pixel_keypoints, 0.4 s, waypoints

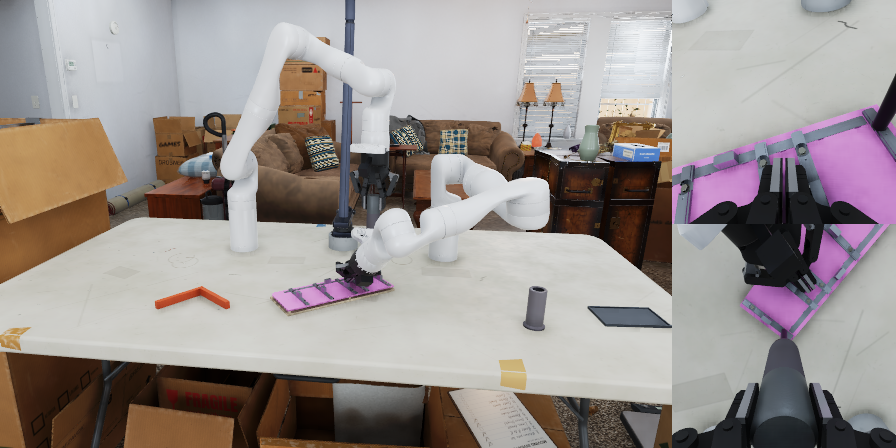R 102 -62 1332, 0 96 28, -92 -11 37, 37. L 39 138 1315, -30 38 87, 95 10 29, 2. Camera 542, 0 -96 -28

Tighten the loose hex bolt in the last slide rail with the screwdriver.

R538402501539468506533467496 L529558501518580501509579500
